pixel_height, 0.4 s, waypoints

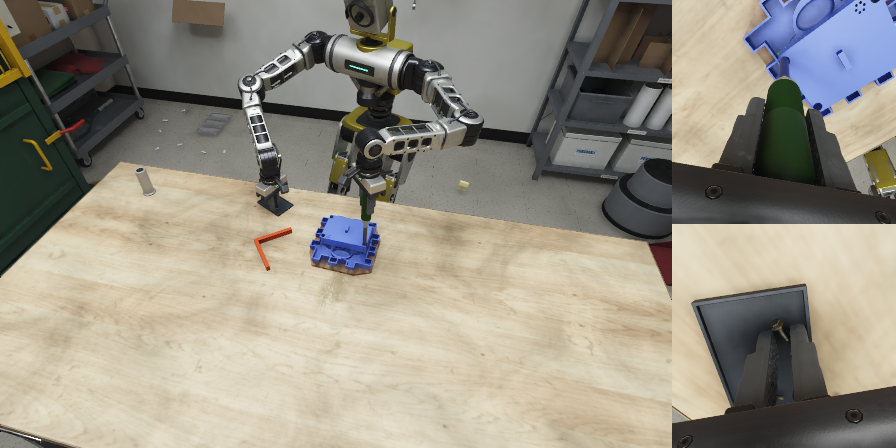R -225 967 1055, 0 100 0, -60 0 -80, 12. L 85 756 825, 2 100 0, -42 0 91, 30. Base. Camera 983, 0 71 71, 100 0 0

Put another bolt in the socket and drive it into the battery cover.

R274205015500500500488 L366204228500500500470 B500500500
